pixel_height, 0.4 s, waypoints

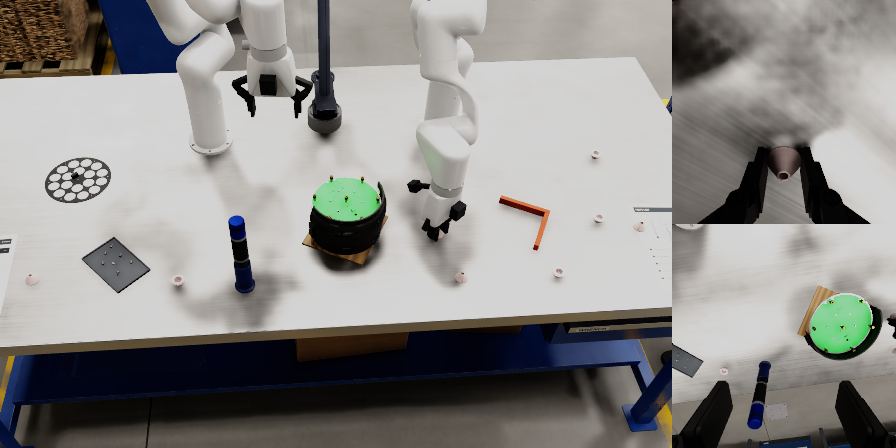R -117 974 1178, 3 100 -1, 100 -3 -6, 89. L 282 1312 1133, 0 100 0, 72 0 69, 31. Camera 1337, 1 75 66, 100 -2 0

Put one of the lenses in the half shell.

R278117363501559486495 L438223043500500501485
